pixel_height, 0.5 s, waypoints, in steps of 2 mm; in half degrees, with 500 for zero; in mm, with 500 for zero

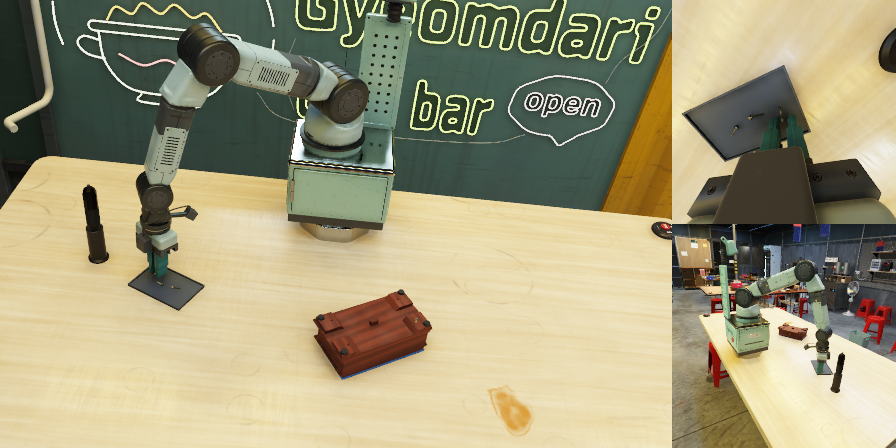R -317 1141 1250, -2 100 -3, -75 1 67, 13. Camera 1917, 6 61 79, 100 -9 0

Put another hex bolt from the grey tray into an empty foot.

R157268388500500500487
